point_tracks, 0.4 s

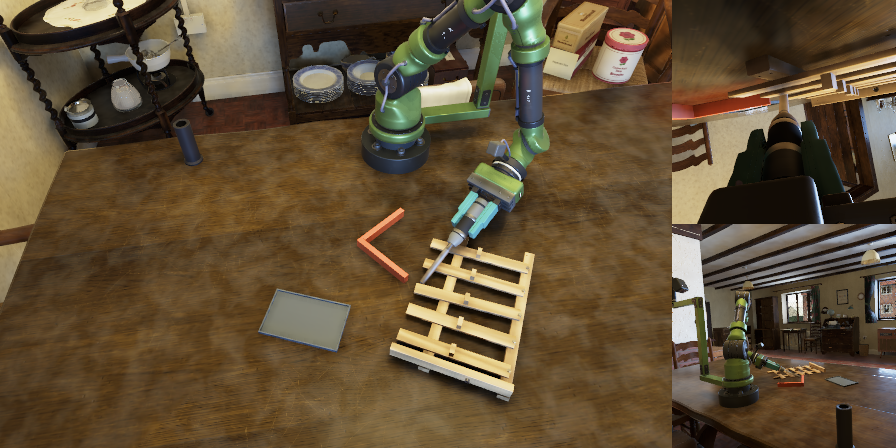R 254 3 900, -62 78 -8, 70 51 -50, 29. Camera 1508, -4 -67 -74
0: (501.1, 177.0, 0.910)
1: (454.3, 218.0, 0.912)
2: (475.6, 230.9, 0.888)

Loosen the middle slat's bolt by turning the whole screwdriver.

0: (501.0, 176.6, 0.909)
1: (460.3, 221.7, 0.906)
2: (468.9, 226.9, 0.896)
